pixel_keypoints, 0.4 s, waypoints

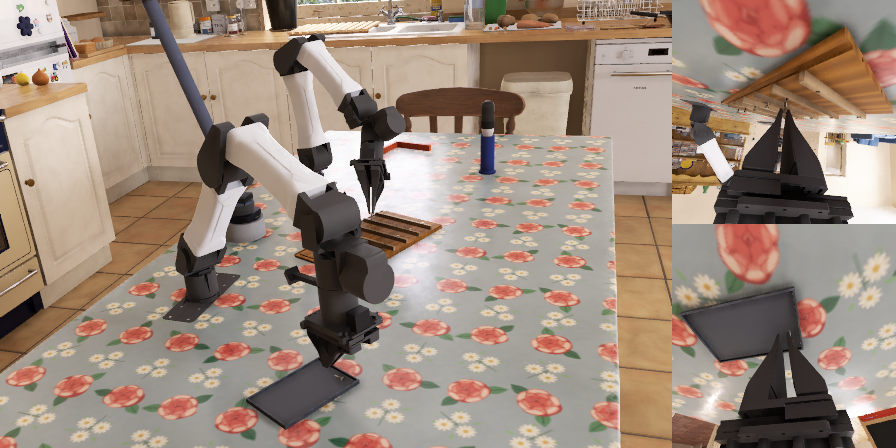R -13 210 1054, 10 93 35, 74 -31 60, 9. L 84 -36 1614, -7 92 -38, 98 0 -19, 6. Camera 1389, -7 -92 -38

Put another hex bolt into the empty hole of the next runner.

R485599503488707503499697501 L537411500538478501531478500
